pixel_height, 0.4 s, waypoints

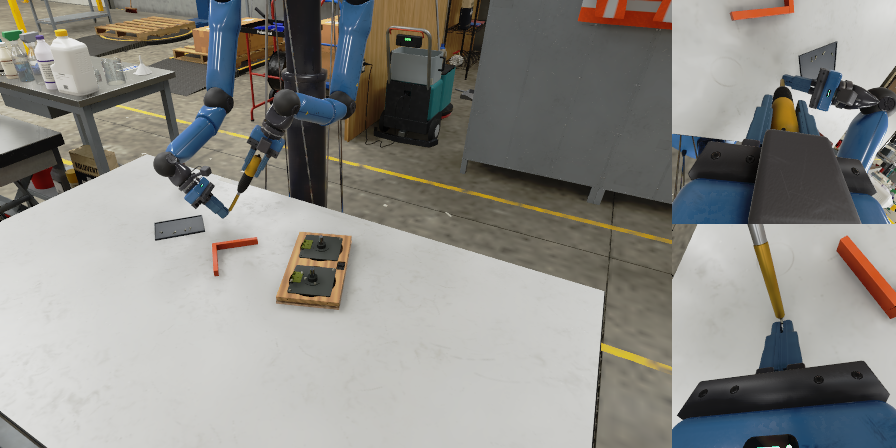R -352 756 1202, 69 72 -7, -10 0 -100, 2. L -246 596 1191, -50 86 -10, -86 -50 7, 31. Base. Camera 791, 0 55 83, 100 -1 0

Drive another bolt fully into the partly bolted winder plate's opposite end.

R223212036507487499499 L251168195501500501469 B500500500
